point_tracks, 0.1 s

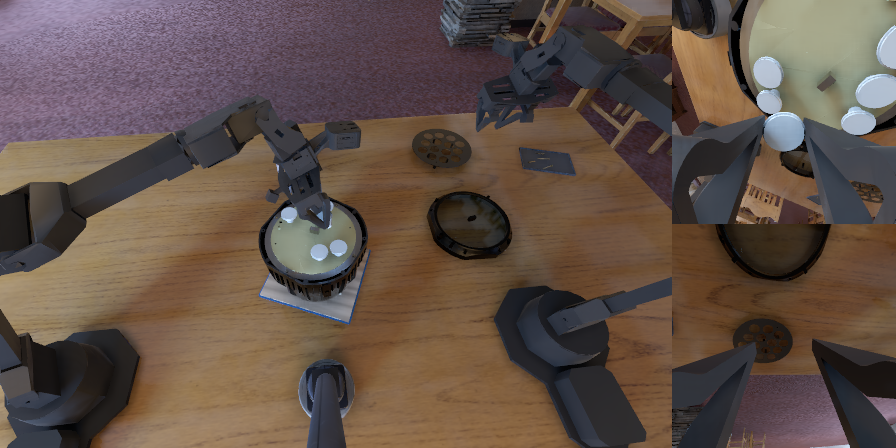R 328 -214 663, -15 32 94, -96 19 -21, 46. L -22 -12 538, 39 66 65, -26 -60 76, 31. Head -6 54. Camera 659, 0 -59 -81
0: (528.9, 81.4, 0.550)
1: (500.8, 121.6, 0.670)
2: (474.6, 125.2, 0.655)
10: (289.3, 162.3, 0.460)
11: (319.3, 208.0, 0.558)
12: (326.0, 225.0, 0.519)
head: (-0.104, 0.942)

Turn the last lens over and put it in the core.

0: (533.5, 80.1, 0.546)
1: (507.0, 119.0, 0.666)
2: (480.0, 123.9, 0.655)
10: (276.4, 169.3, 0.443)
11: (295.6, 213.5, 0.549)
12: (304.1, 232.2, 0.516)
